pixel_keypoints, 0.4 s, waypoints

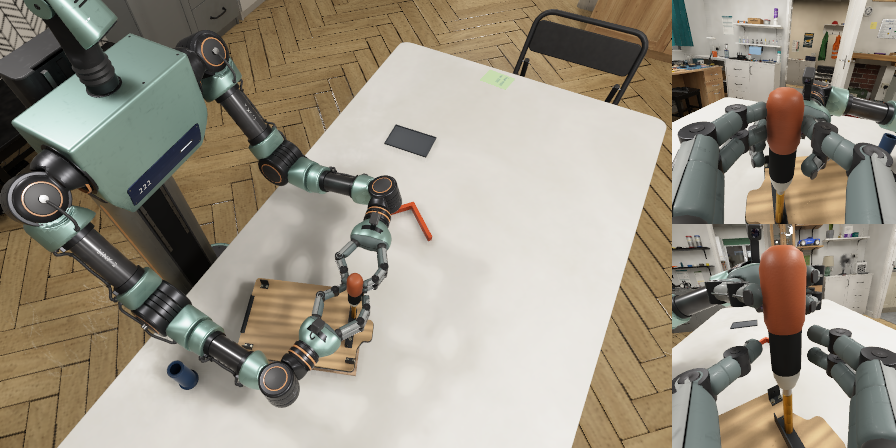R 35 155 955, 62 -66 43, 79 49 -37, 41, tips 0 -29 145, 12 29 147, -12 30 147. L 43 118 923, -32 80 -52, -95 -25 19, 27, tips 0 23 144, 12 -21 146, -12 -21 146. Base. Camera 1088, -5 -56 -83

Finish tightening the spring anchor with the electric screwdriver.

R479669496502591498528618495t500499500i500500500m500500500 L535512496513579494527585497t500468484i500526490m500525489 B500500500
